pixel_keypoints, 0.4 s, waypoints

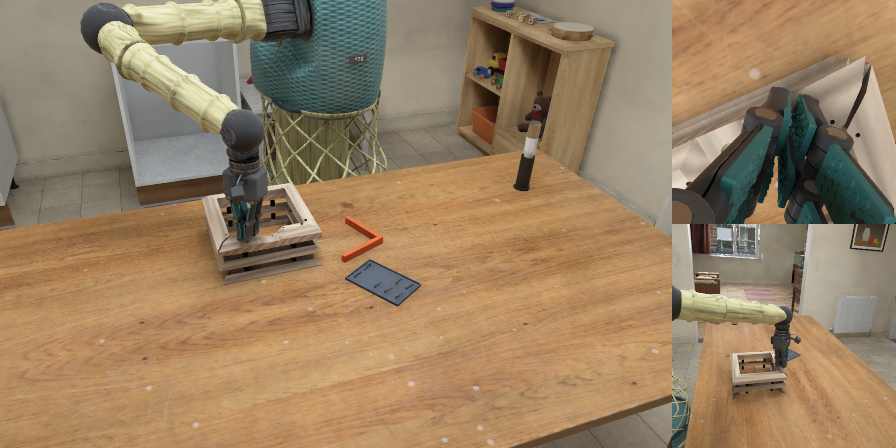R -195 14 1250, -3 87 49, -93 -20 29, 5. Base. Camera 816, 1 -84 -54

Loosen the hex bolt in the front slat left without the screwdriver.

R411435499419507503411508496 B500500499
